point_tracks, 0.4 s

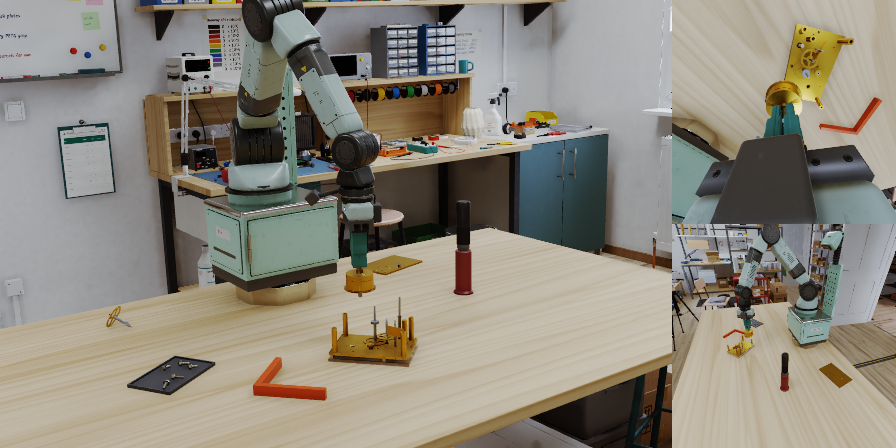R 46 73 1663, 4 97 23, 12 23 -97, 6. Camera 624, -4 -97 -23
0: (356.1, 200.8, 1.635)
1: (357.1, 257.7, 1.676)
2: (359.1, 261.3, 1.650)

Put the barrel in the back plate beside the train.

0: (349.5, 209.7, 1.590)
1: (348.3, 268.9, 1.625)
2: (355.0, 271.0, 1.609)
